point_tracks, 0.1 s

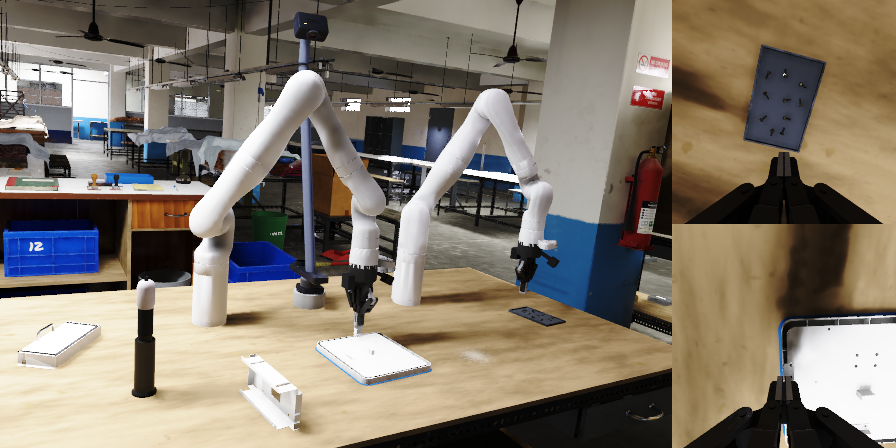R 61 245 1429, -7 99 14, 50 16 -85, 0. L 613 202 1772, -9 98 17, -67 7 -74, 0. Camera 551, 8 -98 -18
0: (361.8, 271.8, 1.412)
1: (356.1, 315.0, 1.438)
2: (360.3, 317.4, 1.420)
10: (528.3, 249.0, 1.751)
11: (521.6, 285.2, 1.764)
12: (524.2, 284.3, 1.779)

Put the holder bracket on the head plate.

0: (361.3, 271.7, 1.414)
1: (355.7, 315.1, 1.438)
2: (359.8, 317.4, 1.421)
